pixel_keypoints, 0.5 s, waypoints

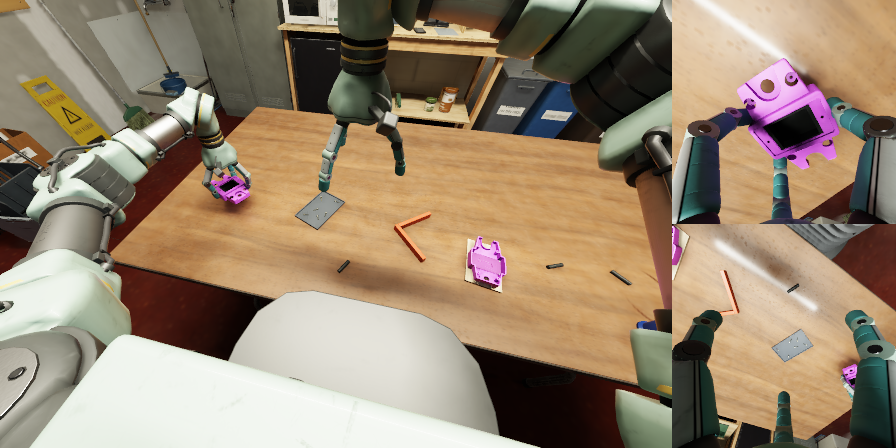R 35 -114 414, 0 63 77, -98 -17 14, 142, tips 0 -82 147, 71 41 147, -71 41 147. L -331 -125 722, 0 63 78, -66 58 -47, 78, tips 0 59 146, 33 -26 146, -32 -25 146. Base. Camera 549, 0 -63 -78

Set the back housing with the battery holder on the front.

R524302499 L377375456380438466404419458t498486500i475512491m525509492 B500500500
